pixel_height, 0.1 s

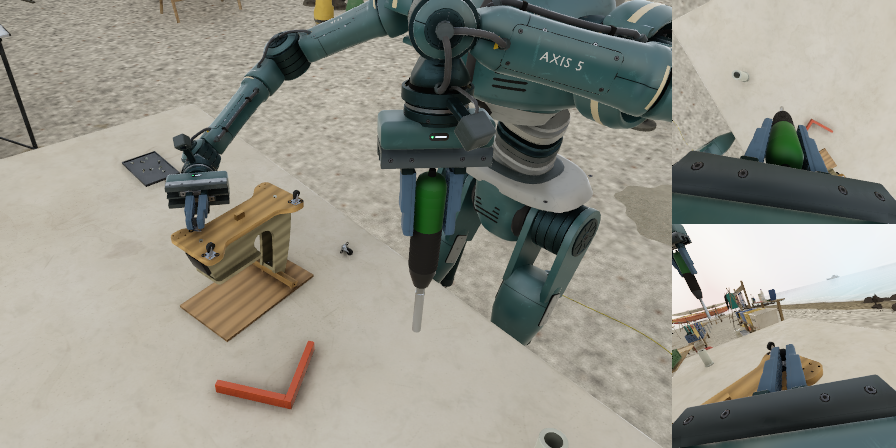R -243 591 807, 13 2 -99, -99 1 -13, 8. L 100 376 510, 1 99 -14, -100 1 -3, 34. Base. Camera 800, 0 60 80, 100 0 0

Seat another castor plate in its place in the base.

R195222203500500500492 L427220426500500500466
